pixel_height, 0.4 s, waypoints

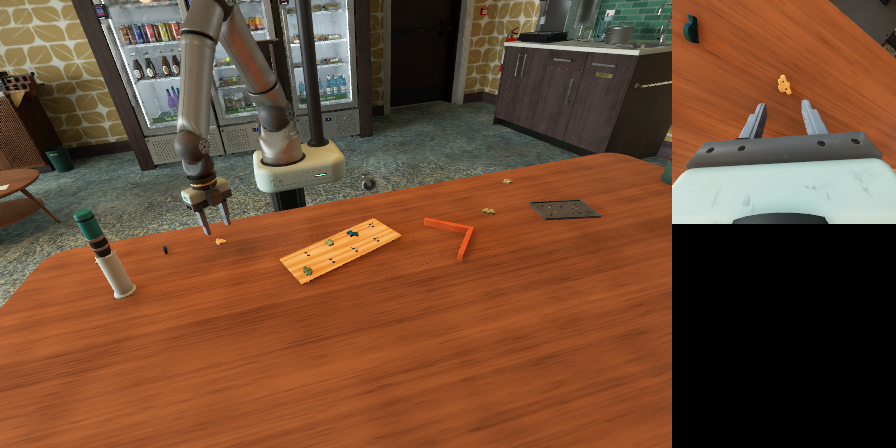R -362 456 771, 0 100 0, 67 0 74, 50. Base. Camera 522, -4 53 85, 100 8 0

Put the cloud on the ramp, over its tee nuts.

R216226060500532500496
